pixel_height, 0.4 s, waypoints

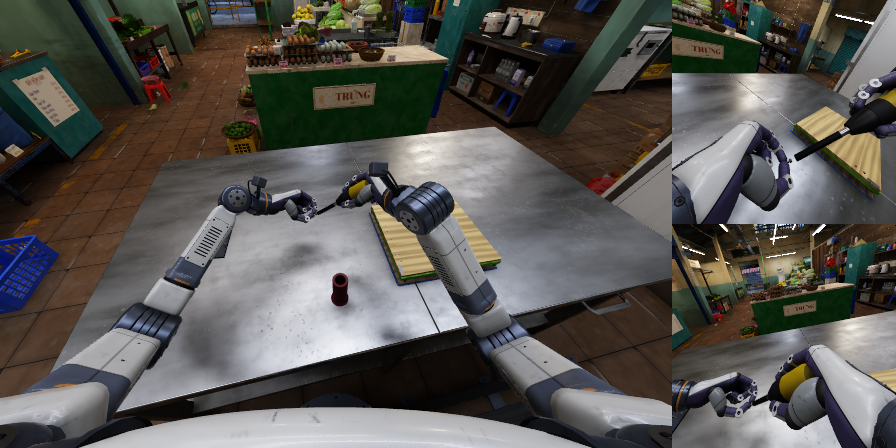R 29 372 427, -69 67 26, 23 -14 96, 27, tips 15 24 124, 24 65 125, 6 67 125, -10 43 56, -22 42 51. L -61 479 460, 77 58 -28, -34 0 -94, 0, tips 18 -40 106, 19 -53 107, 7 -45 64, -10 -42 58, -22 -41 52. Base. Head 0 48. Camera 598, 0 74 67, 100 0 0

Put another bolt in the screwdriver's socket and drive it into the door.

R347196227500500500485t504529490i498487496m500487494r500500500l501499501 L314216120t500497498i501504497m500500500r500500500l501500501 B500500500
